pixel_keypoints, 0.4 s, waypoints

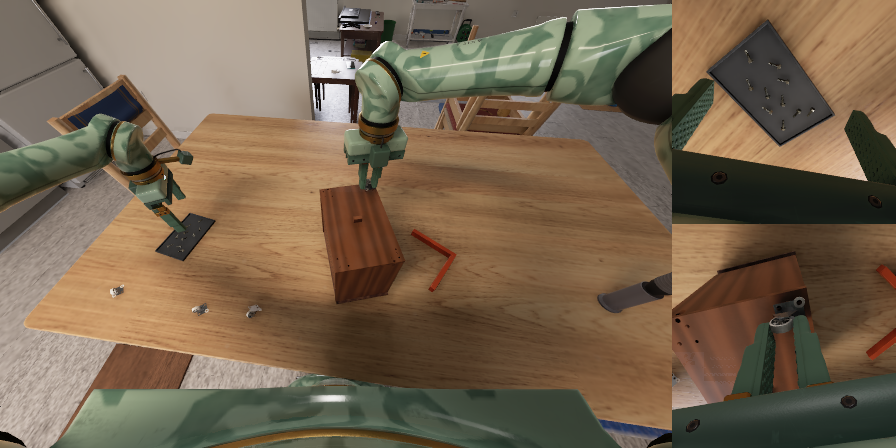R 73 -95 509, 0 59 81, 98 -14 11, 17. L -414 -36 593, 0 59 81, 38 75 -55, 108. Base. Head 0 54. Camera 567, 0 -59 -81

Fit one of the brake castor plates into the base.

R538367507524439506537437505 L313427500 B500500500 E500499
